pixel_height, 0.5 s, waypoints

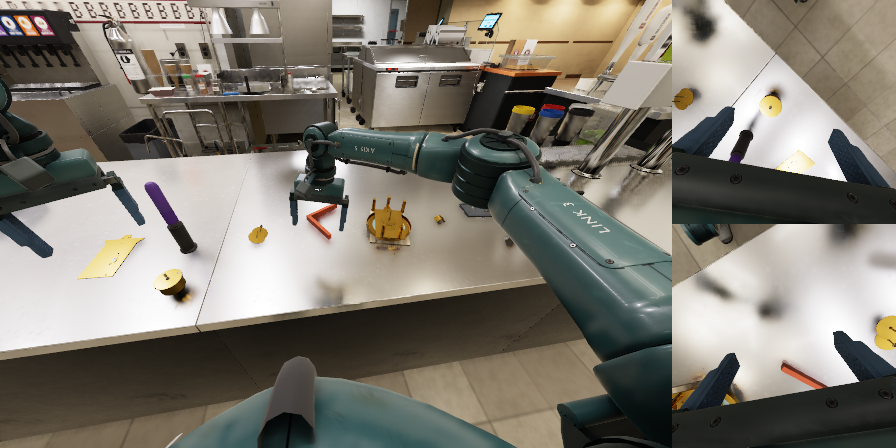R -45 373 441, -8 99 -9, -99 -7 11, 110. L -397 248 271, 0 100 0, -78 0 -62, 110. Base. Head -8 41. Camera 512, 0 65 76, 100 0 0

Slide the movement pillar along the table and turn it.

R316216149509501492500 L093231263
